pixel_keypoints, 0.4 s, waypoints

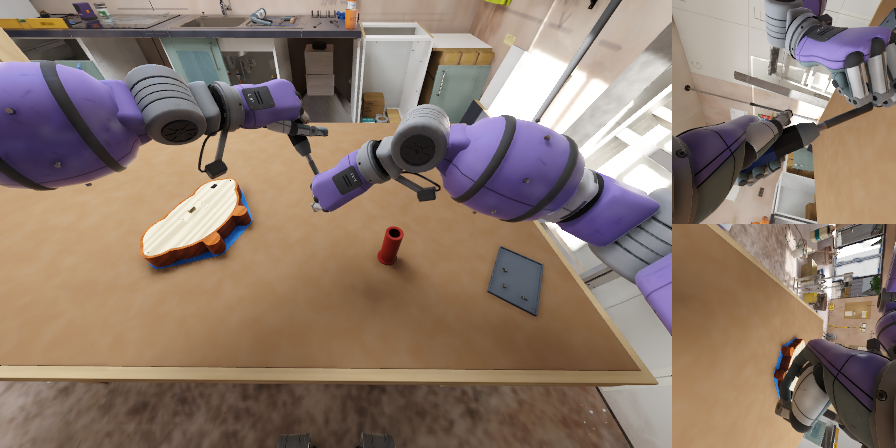R -18 -59 472, -26 -8 96, -83 53 -18, 0, tips 18 40 106, 19 52 109, 6 45 63, -10 43 56. L -79 -198 458, 16 -14 98, -91 36 21, 0, tips 63 -97 79, 21 -36 81, 5 -32 70, -11 -31 63. Base. Head 0 50. Camera 1253, 0 -64 -77

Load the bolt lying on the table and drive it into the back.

R495460495495452496487458504t502515490i503485488r500499501 L433317498455355500465346497t501501501i500499495m500497495r500498497 B500500500
